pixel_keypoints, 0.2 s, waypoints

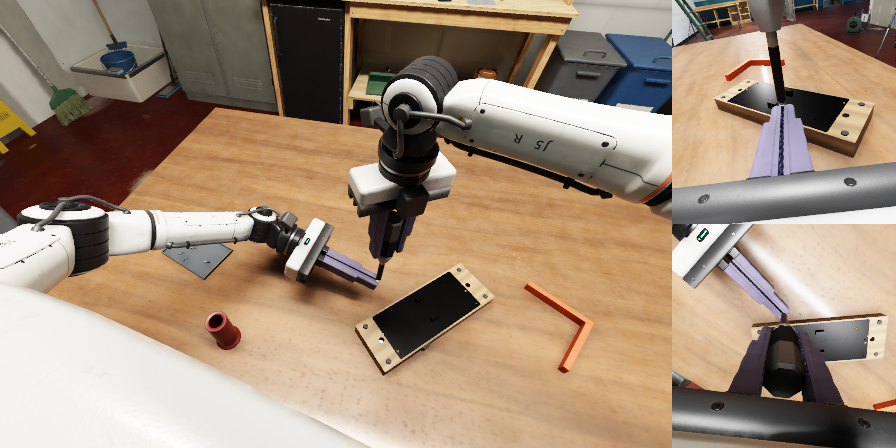R 85 37 498, 0 64 77, 96 -23 19, 30. L 73 115 602, 90 44 -6, -38 71 -59, 2. Base. Head 23 50. Camera 612, 0 -64 -77

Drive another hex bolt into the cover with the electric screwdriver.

R560457506538537507560529503 L482544499533588503536579497 E500500
